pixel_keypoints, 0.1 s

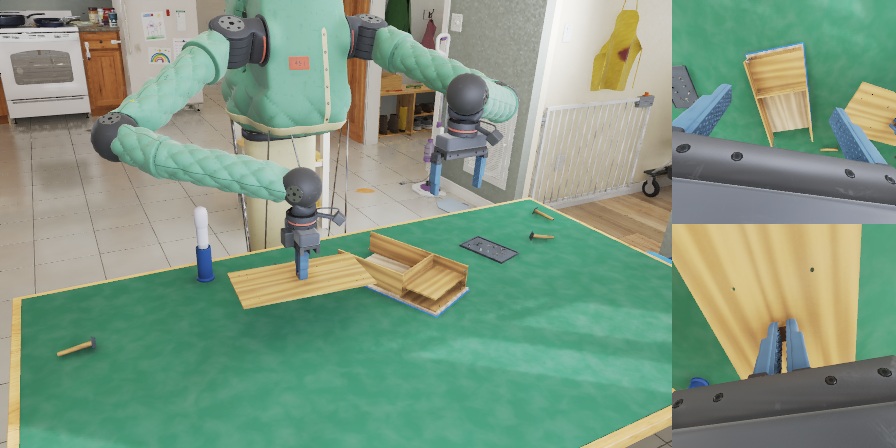R -78 111 1286, -3 91 42, 38 39 -84, 7. L 275 -88 1281, -2 91 42, -89 17 -42, 110. Base. Camera 766, 2 -91 -42

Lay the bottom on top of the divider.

R486485523485552520486558525 L624365500595448500640436500 B500500500
